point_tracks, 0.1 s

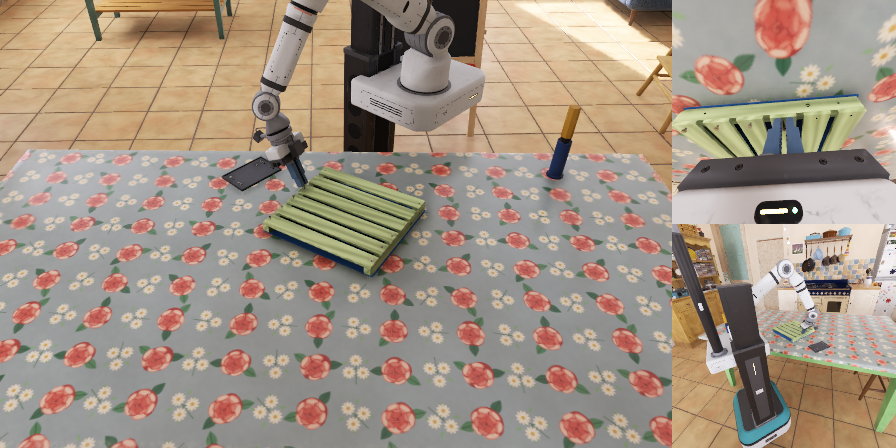R -93 -115 1481, 37 84 40, 52 -54 66, 6. Base. Camera 1672, 0 -77 -64
0: (282.5, 140.5, 1.434)
1: (298.0, 182.8, 1.473)
2: (303.4, 178.1, 1.490)
base: (0.000, 0.000, 0.000)

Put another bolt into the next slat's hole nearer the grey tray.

0: (282.0, 140.8, 1.435)
1: (298.2, 182.4, 1.476)
2: (302.4, 178.8, 1.490)
base: (0.000, 0.000, 0.001)
